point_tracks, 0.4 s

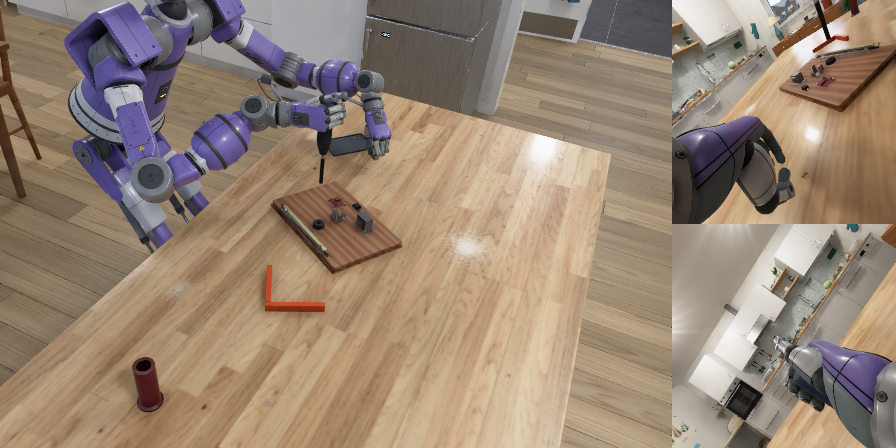R 25 -294 1419, 83 -35 43, 55 51 -66, 0, tips 66 95 80, 21 38 78, 5 35 75, -11 33 73. L 110 -201 1764, -6 82 56, -33 -55 77, 2, tips 18 -35 107, 19 -60 108, 7 -44 75, -10 -40 66. Base. Camera 1717, 8 -78 -62
0: (303.1, 115.3, 1.367)
1: (343.1, 100.4, 1.425)
2: (347.8, 103.4, 1.412)
3: (0.066, 0.095, 0.080)
4: (0.021, 0.038, 0.078)
5: (0.005, 0.035, 0.075)
6: (-0.011, 0.033, 0.073)
10: (375.3, 119.9, 1.697)
11: (370.2, 154.9, 1.773)
12: (372.9, 158.2, 1.756)
13: (0.018, -0.035, 0.107)
14: (0.019, -0.060, 0.108)
15: (0.007, -0.044, 0.075)
16: (-0.010, -0.040, 0.066)
base: (0.000, 0.000, 0.000)

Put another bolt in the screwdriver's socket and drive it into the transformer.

0: (303.1, 114.8, 1.367)
1: (343.1, 100.1, 1.425)
2: (347.7, 103.2, 1.412)
3: (0.064, 0.095, 0.080)
4: (0.022, 0.040, 0.071)
5: (0.006, 0.038, 0.069)
6: (-0.011, 0.035, 0.068)
10: (372.6, 123.6, 1.704)
11: (367.6, 158.4, 1.780)
12: (370.6, 161.6, 1.763)
13: (0.018, -0.035, 0.106)
